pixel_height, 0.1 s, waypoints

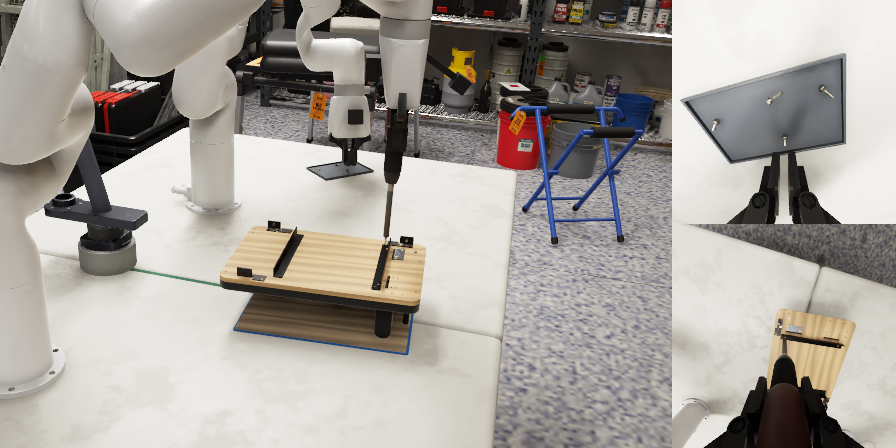R 112 311 1074, 1 100 1, 0 1 -100, 34. L 65 560 1696, 6 98 -21, 95 1 32, 8. Camera 610, 2 40 91, 100 -5 0

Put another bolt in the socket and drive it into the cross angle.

R395133296500500500466 L349155051501501500501
